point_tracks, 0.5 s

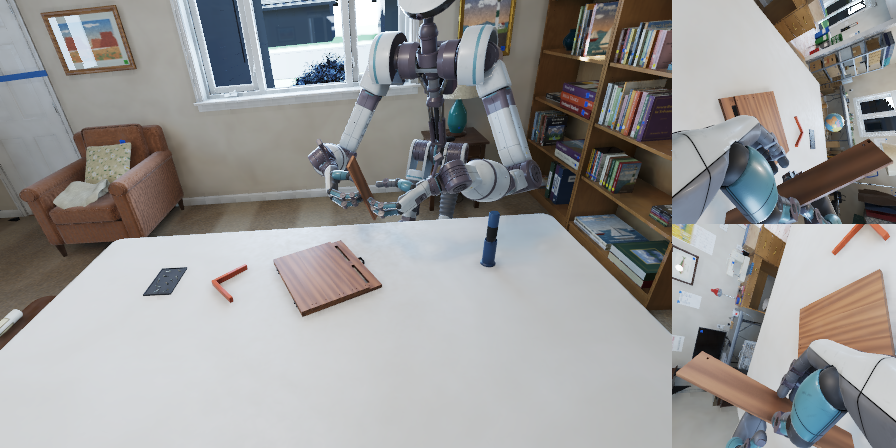R 79 -116 1258, 84 22 -49, -40 87 -30, 24, tips 22 38 152, 30 79 154, 6 85 154. L 136 -101 1223, -85 -20 50, 38 -87 30, 46, tips 22 -24 153, 30 -91 154, 6 -92 155. Base. Camera 760, -9 -87 -49
0: (328.7, 183.1, 1.317)
1: (360.7, 183.6, 1.264)
2: (355.7, 194.5, 1.251)
3: (0.022, 0.038, 0.152)
4: (0.030, 0.079, 0.154)
5: (0.006, 0.085, 0.154)
10: (410.7, 198.6, 1.163)
11: (379.8, 184.1, 1.233)
12: (372.8, 201.2, 1.213)
13: (0.022, -0.024, 0.153)
14: (0.030, -0.091, 0.154)
15: (0.006, -0.092, 0.155)
base: (0.000, 0.000, 0.000)

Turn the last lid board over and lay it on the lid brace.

0: (327.1, 183.7, 1.317)
1: (358.2, 186.2, 1.263)
2: (354.8, 193.5, 1.254)
3: (0.024, 0.063, 0.143)
4: (0.029, 0.064, 0.149)
5: (0.006, 0.075, 0.151)
10: (412.7, 198.7, 1.163)
11: (381.7, 184.4, 1.233)
12: (374.7, 201.6, 1.212)
13: (0.022, -0.025, 0.153)
15: (0.005, -0.091, 0.154)
